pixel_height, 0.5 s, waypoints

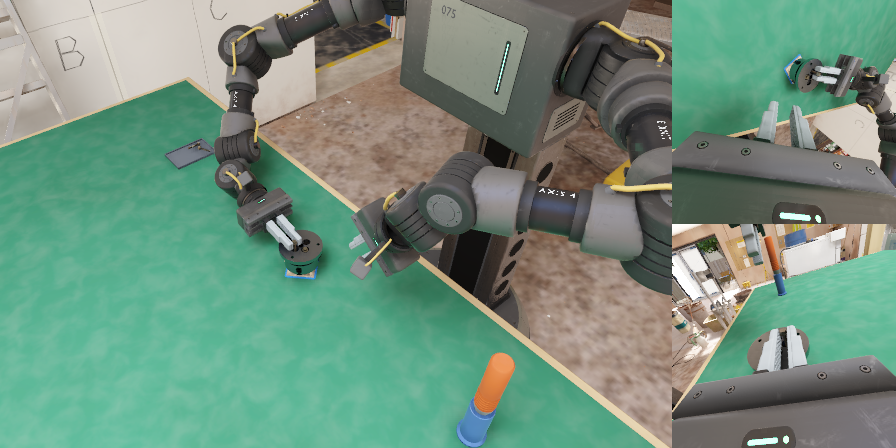R -88 744 698, 63 12 -77, -77 2 -63, 11. L 43 649 586, -35 82 45, -51 -57 64, 18. Base. Camera 827, 0 71 71, 100 0 0

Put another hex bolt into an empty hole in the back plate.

R292241080500500500514 L360250178500500500500 B500500500
